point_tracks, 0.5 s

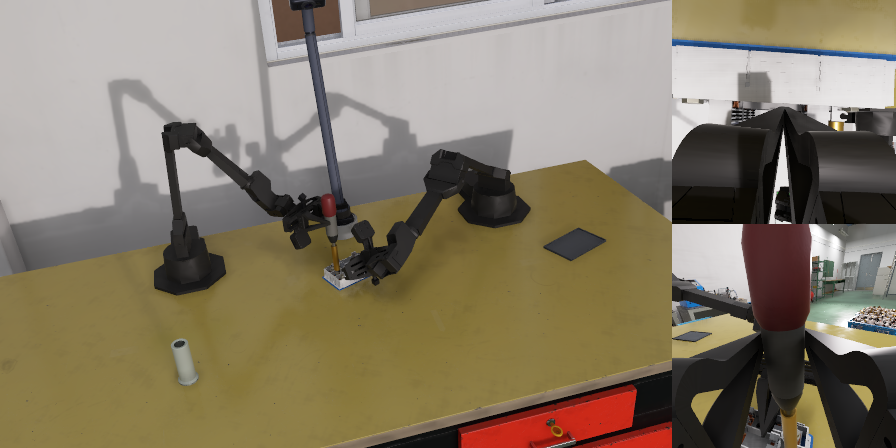R -14 -9 1876, 78 22 -58, -61 44 -66, 31. L 44 111 1958, -46 8 89, -82 35 -46, 0. Camera 1095, -10 -87 -49
0: (295.2, 210.3, 1.946)
1: (335.7, 215.5, 1.893)
2: (323.7, 224.0, 1.859)
10: (373.4, 262.3, 1.851)
11: (348.3, 265.0, 1.953)
12: (354.2, 262.3, 1.962)

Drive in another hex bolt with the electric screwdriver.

0: (295.3, 208.7, 1.943)
1: (334.6, 215.2, 1.888)
2: (325.1, 221.9, 1.861)
10: (373.4, 262.3, 1.851)
11: (348.3, 265.0, 1.953)
12: (354.3, 262.3, 1.962)
